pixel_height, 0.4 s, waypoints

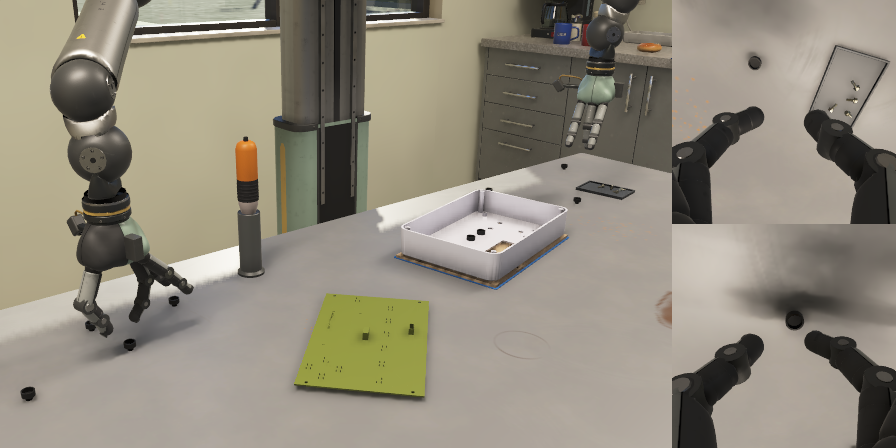R -295 458 846, 0 100 0, 59 0 81, 30, tips 0 -24 145, 23 102 129, 0 23 147, -23 103 129. L 579 371 1532, 0 100 0, 53 0 85, 29, tips 0 24 145, 23 -102 130, 0 -22 147, -23 -102 129. Base. Camera 514, 0 35 94, 100 -1 0

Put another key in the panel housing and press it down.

R121320048501505500499t500500500i500501499m500500500r500500500 L590138143500500500499t500499500i500498498m500500500 B500500500
